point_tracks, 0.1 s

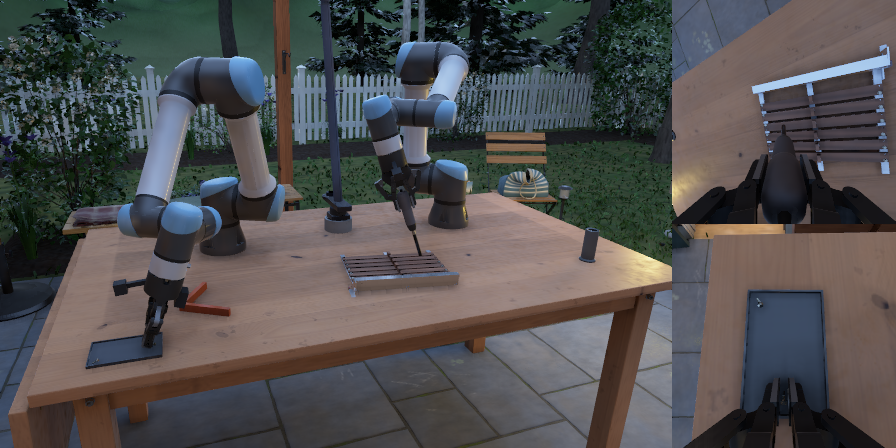R -404 240 1088, -33 92 20, -31 -31 90, 8. L 193 -64 1423, 31 91 27, -95 29 11, 34. Camera 612, 1 -95 -32
0: (162.5, 284.3, 1.064)
1: (148.0, 337.5, 1.076)
2: (148.4, 331.0, 1.101)
10: (391.7, 160.3, 1.391)
11: (394.2, 203.3, 1.426)
12: (412.8, 197.7, 1.420)

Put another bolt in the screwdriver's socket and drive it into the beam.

0: (162.6, 285.5, 1.065)
1: (148.2, 338.1, 1.079)
2: (148.5, 332.7, 1.100)
10: (391.5, 160.0, 1.391)
11: (395.8, 202.5, 1.425)
12: (411.0, 197.9, 1.420)
